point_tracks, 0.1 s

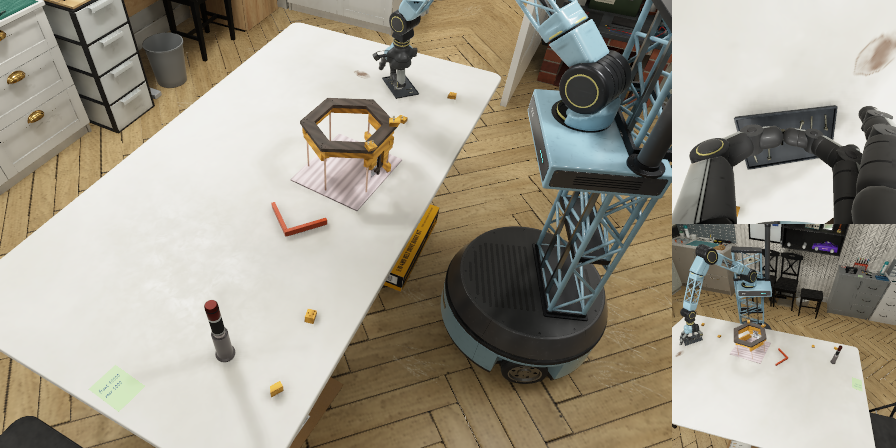R 229 -545 2043, -3 57 82, -19 -81 56, 0, tips 0 -14 158, 30 104 172, 0 9 160, -30 100 174. Base. Camera 1154, 0 -68 -73
0: (398.1, 56.4, 1.944)
1: (394.9, 83.9, 2.037)
2: (393.6, 80.5, 2.048)
3: (0.000, -0.014, 0.158)
4: (0.030, 0.104, 0.172)
5: (0.000, 0.009, 0.160)
6: (-0.030, 0.100, 0.174)
base: (0.000, 0.000, 0.000)

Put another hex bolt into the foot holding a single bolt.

0: (398.2, 56.4, 1.944)
1: (394.9, 83.9, 2.037)
2: (393.6, 80.5, 2.048)
3: (0.000, -0.010, 0.156)
4: (0.030, 0.100, 0.174)
5: (0.000, 0.004, 0.157)
6: (-0.030, 0.101, 0.173)
